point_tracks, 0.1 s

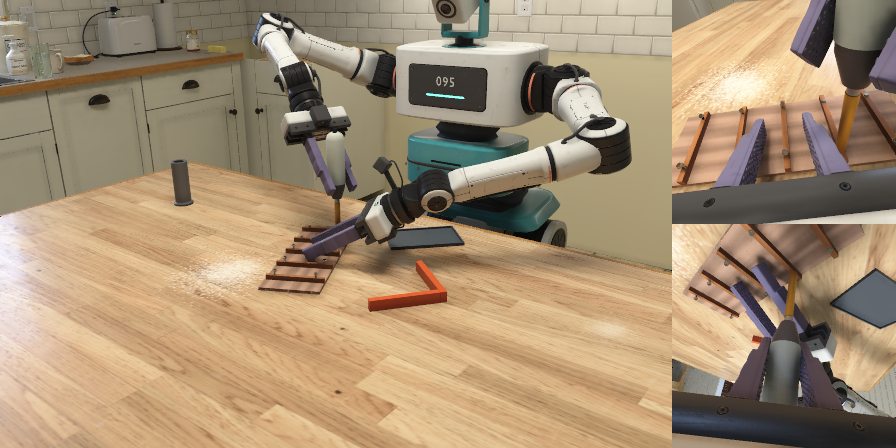R 9 -74 1274, 35 87 -35, 89 -19 42, 35. L -41 44 1281, -84 40 36, 22 -35 91, 48. Base. Camera 1275, -3 -94 -35
0: (318.2, 133.3, 1.317)
1: (326.8, 187.0, 1.263)
2: (352.2, 182.2, 1.286)
10: (367.1, 221.0, 1.238)
11: (317.9, 239.4, 1.312)
12: (308.9, 252.8, 1.250)
base: (0.000, 0.000, 0.000)

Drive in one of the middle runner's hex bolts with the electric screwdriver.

0: (317.9, 136.3, 1.318)
1: (334.7, 188.7, 1.272)
2: (343.9, 186.9, 1.281)
10: (367.3, 226.1, 1.242)
11: (319.3, 245.7, 1.317)
12: (310.3, 259.4, 1.255)
